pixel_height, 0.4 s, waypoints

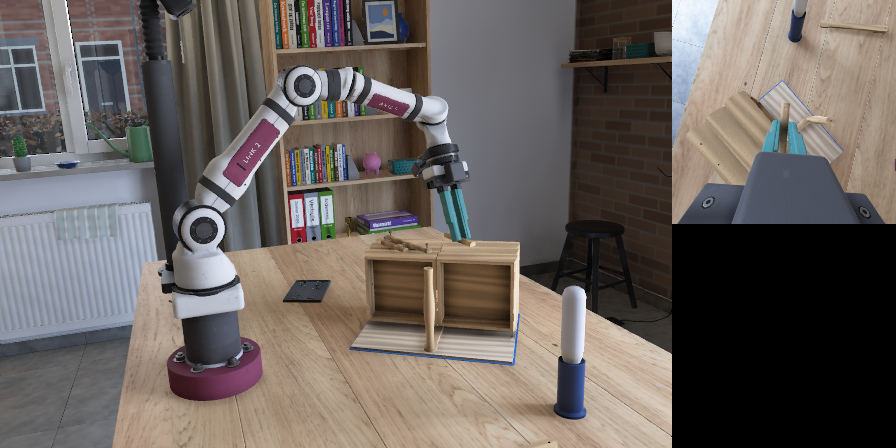R 223 303 1111, 16 93 -32, -90 1 -43, 11. Camera 523, -1 23 97, 100 6 0

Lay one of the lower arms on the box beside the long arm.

R436223220499492500489
